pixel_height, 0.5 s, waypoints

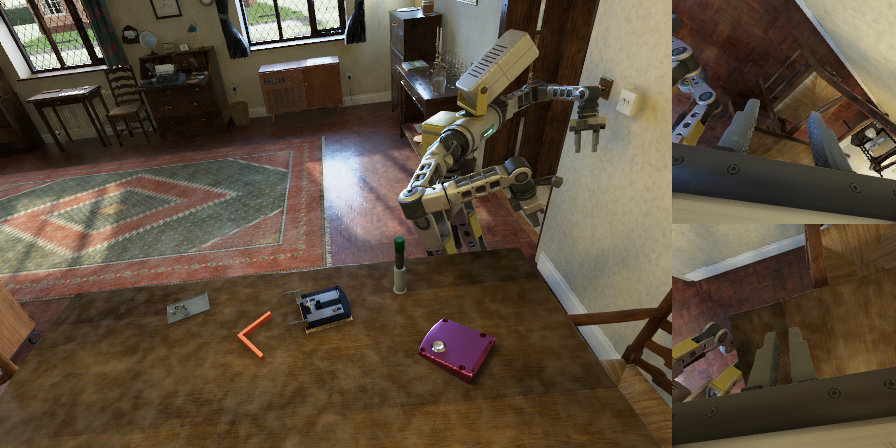R 528 702 941, 42 90 8, 0 10 -100, 12. L 914 704 1382, -3 91 -41, 49 -35 -80, 52. Base. Camera 987, -6 57 82, 99 11 0

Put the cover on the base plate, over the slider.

R529229269491487504585 L585149283 B500500500
